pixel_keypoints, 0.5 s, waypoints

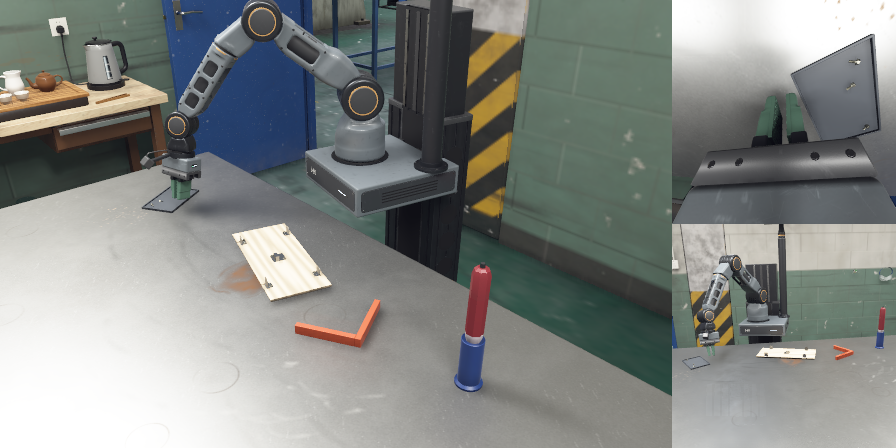R -418 -82 1596, -10 95 30, -83 -25 51, 10. Base. Camera 1477, -2 -88 -47

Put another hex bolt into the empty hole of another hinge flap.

R337386521333451521332443531 B500500500
